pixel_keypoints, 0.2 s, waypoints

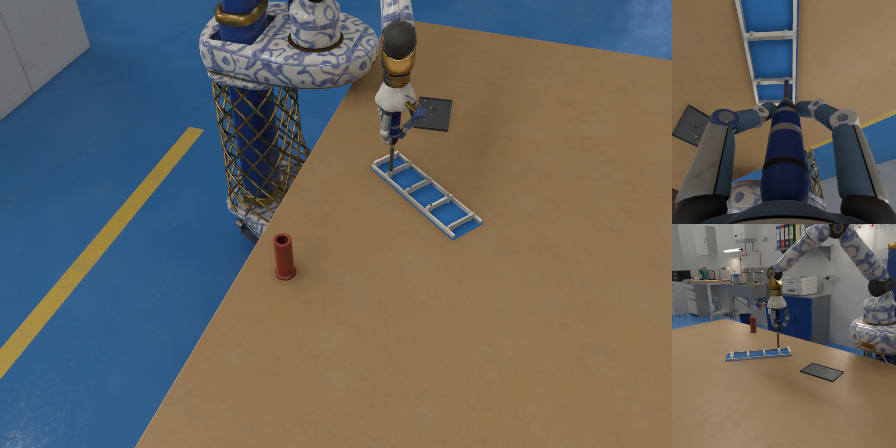R 137 -217 1521, 2 68 73, -100 4 -2, 21, tips 0 -18 146, 19 12 146, -13 7 146. Base. Camera 1056, -1 -71 -71

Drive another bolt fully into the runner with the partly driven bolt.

R558306505565367504545368504t500530481i463478470m534480469 B500500500
